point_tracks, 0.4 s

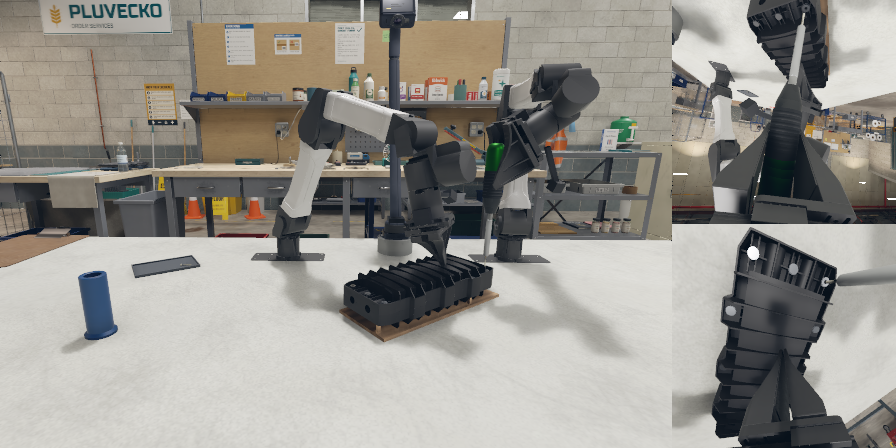R 210 69 715, 20 98 8, 86 -14 -49, 2. L 309 -79 714, -83 56 4, 8 19 -98, 35. Camera 312, 0 -98 -22
0: (430.5, 198.4, 0.706)
1: (436.0, 258.8, 0.721)
2: (447.4, 257.7, 0.710)
10: (544.7, 147.9, 0.709)
11: (499.9, 183.7, 0.687)
12: (485.8, 181.5, 0.741)

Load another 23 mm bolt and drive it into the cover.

0: (430.4, 198.3, 0.706)
1: (435.9, 258.7, 0.721)
2: (447.5, 257.6, 0.710)
10: (544.7, 147.8, 0.709)
11: (498.4, 183.3, 0.692)
12: (487.0, 181.5, 0.736)
